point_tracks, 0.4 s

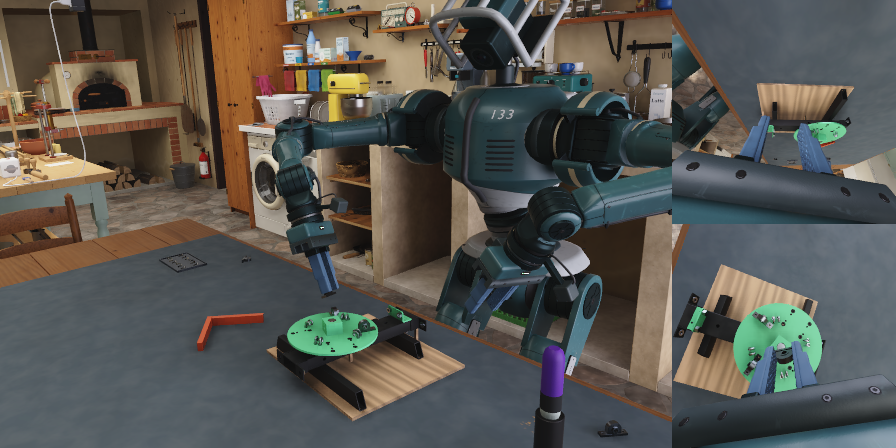R -14 116 1069, 32 94 -9, -41 5 -91, 21. L 244 131 935, -31 70 64, -89 3 -46, 38. Base. Camera 584, -5 -96 -28
0: (307.7, 224.3, 1.080)
1: (332.1, 282.6, 1.087)
2: (322.9, 285.9, 1.050)
10: (520.7, 254.1, 0.857)
11: (469.1, 303.9, 0.921)
12: (495.7, 300.6, 0.948)
base: (0.000, 0.000, 0.000)

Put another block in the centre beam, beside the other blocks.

0: (299.4, 231.9, 1.053)
1: (314.4, 292.5, 1.074)
2: (305.7, 295.5, 1.062)
10: (573.7, 264.7, 0.835)
11: (530.1, 327.1, 0.887)
12: (560.6, 324.9, 0.905)
